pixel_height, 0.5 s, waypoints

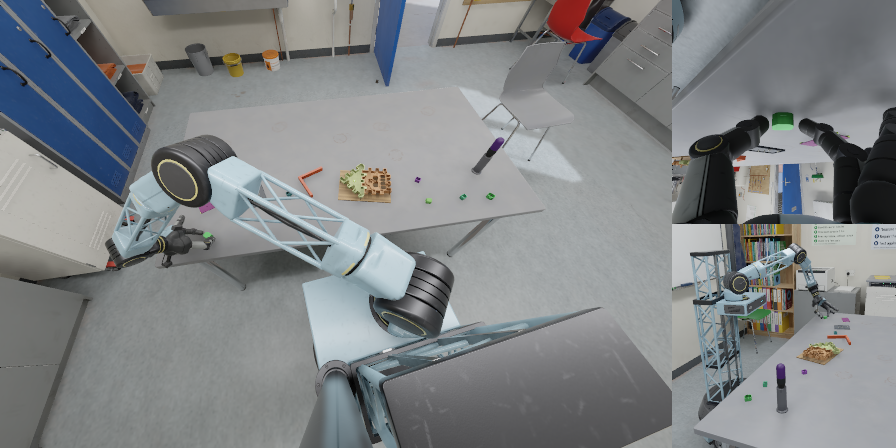R -549 852 412, 26 79 55, -88 -3 47, 40, tips 0 -33 176, 30 124 157, 0 31 178, -30 122 159. Base. Camera 877, 0 88 48, 100 0 0

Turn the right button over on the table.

R203235025500500500491t500502500i500499500m500498500r500502498 B500500500
